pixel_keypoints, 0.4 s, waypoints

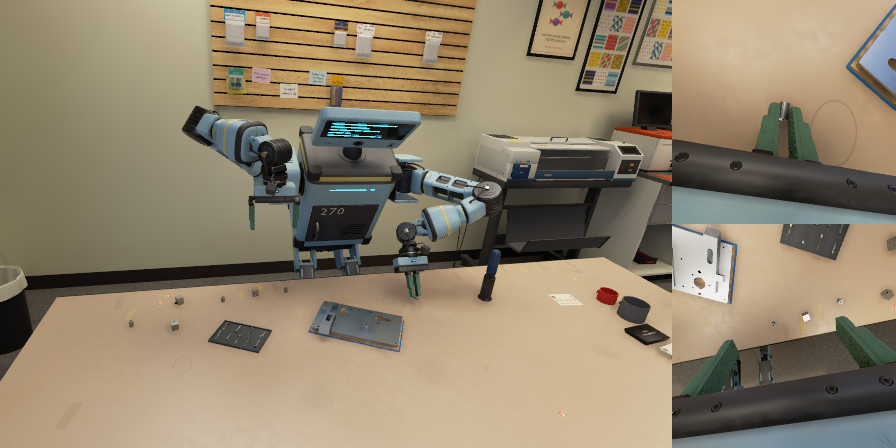R -178 1 1121, -8 92 38, -96 3 -27, 110. L 267 233 1320, 10 97 -24, -96 3 -27, 11. Base. Camera 731, 7 -92 -38

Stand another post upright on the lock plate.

R438439500 L564543429562597468566595469
